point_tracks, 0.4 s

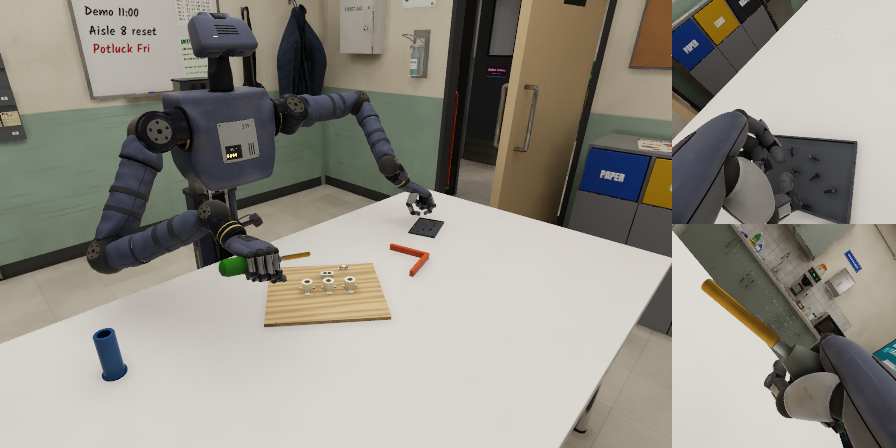R -134 139 852, 28 96 -8, 74 -27 -61, 0, tips 36 66 101, 19 34 73, 6 33 73, -9 29 70, -21 28 69. L 311 -28 1475, 11 96 26, -98 15 -14, 3, tips 18 -34 106, 18 -60 108, 7 -44 75, -10 -40 66, -21 -39 59. Camera 624, 0 -91 -41
0: (255.9, 234.2, 0.861)
1: (268.0, 290.1, 0.858)
2: (274.2, 288.5, 0.846)
3: (0.036, 0.066, 0.101)
4: (0.019, 0.034, 0.073)
5: (0.006, 0.033, 0.073)
6: (-0.009, 0.029, 0.070)
7: (-0.021, 0.028, 0.069)
10: (419.0, 182.5, 1.444)
11: (417.9, 215.6, 1.473)
12: (423.9, 214.7, 1.476)
13: (0.018, -0.034, 0.106)
14: (0.018, -0.060, 0.108)
15: (0.007, -0.044, 0.075)
16: (-0.010, -0.040, 0.066)
17: (-0.021, -0.039, 0.059)

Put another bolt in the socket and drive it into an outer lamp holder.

0: (294.0, 228.7, 0.905)
1: (311.7, 279.4, 0.913)
2: (318.2, 277.4, 0.902)
3: (0.033, 0.074, 0.097)
4: (0.020, 0.044, 0.053)
5: (0.005, 0.040, 0.051)
6: (-0.011, 0.042, 0.046)
7: (-0.022, 0.041, 0.045)
10: (419.0, 182.4, 1.444)
11: (417.9, 215.6, 1.474)
12: (423.9, 214.6, 1.477)
14: (0.018, -0.059, 0.107)
15: (0.007, -0.044, 0.074)
